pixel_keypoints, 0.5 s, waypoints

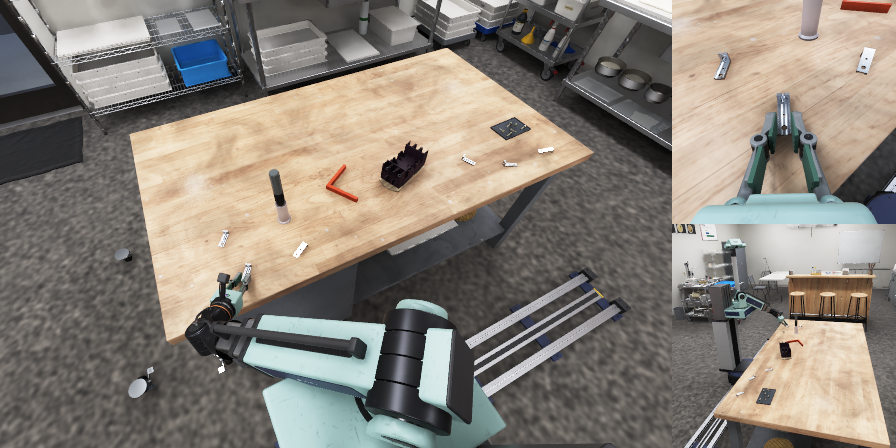R -284 166 961, 13 -45 88, 99 13 -9, 17. Base. Camera 899, 0 -58 -82

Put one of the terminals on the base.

R405538500421530512427532512 B500498500
